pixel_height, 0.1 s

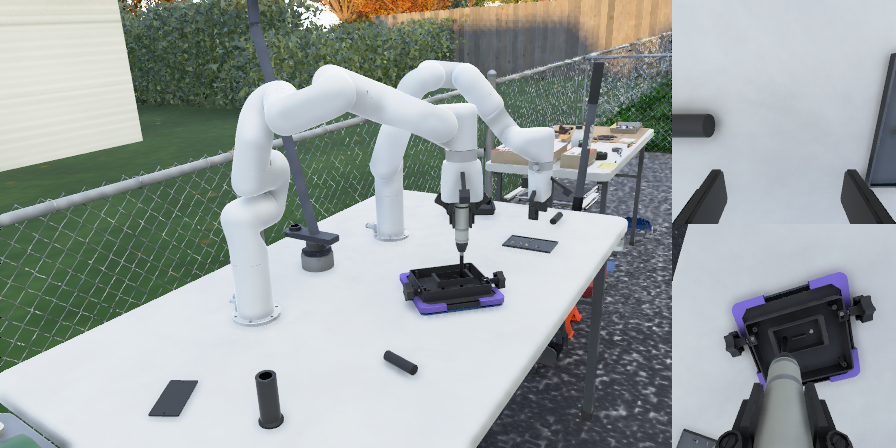R 287 461 1338, 1 100 -1, -99 1 14, 33. L 639 614 1789, 0 100 0, -59 0 -81, 88. Camera 677, -2 32 95, 100 7 0

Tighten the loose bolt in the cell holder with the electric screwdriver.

R460219212499500500467 L537211063
